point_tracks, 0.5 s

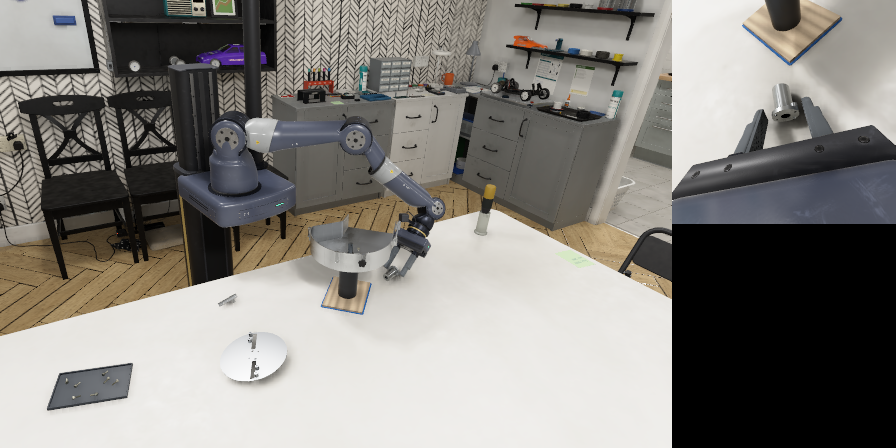R 182 136 1379, -53 82 -19, -74 -35 57, 48. Base. Camera 776, 5 -88 -46
0: (413.9, 235.0, 1.401)
1: (403.5, 272.1, 1.359)
2: (385.3, 263.0, 1.399)
base: (0.000, 0.000, 0.000)

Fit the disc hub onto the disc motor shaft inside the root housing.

0: (413.3, 236.6, 1.404)
1: (397.5, 271.0, 1.373)
2: (389.9, 267.3, 1.389)
